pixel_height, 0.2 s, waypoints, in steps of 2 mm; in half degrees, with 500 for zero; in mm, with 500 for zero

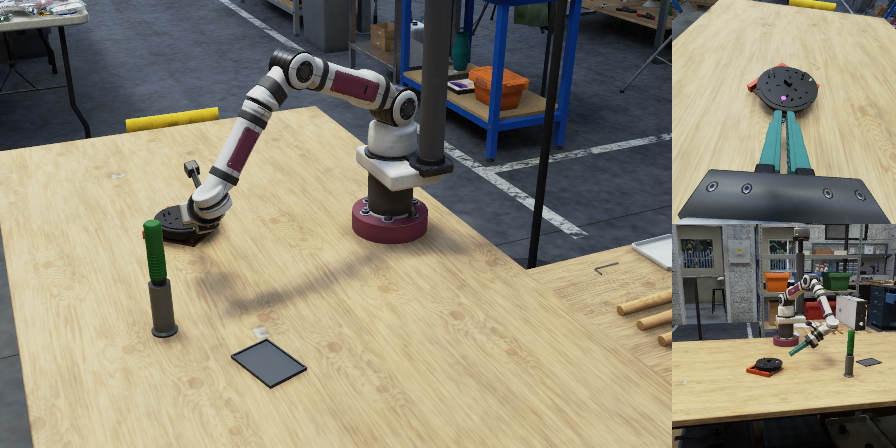R -301 761 1523, -31 56 77, 92 -1 38, 6. Camera 1605, 0 45 89, 100 1 0

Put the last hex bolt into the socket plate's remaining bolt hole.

R186213420511501505494
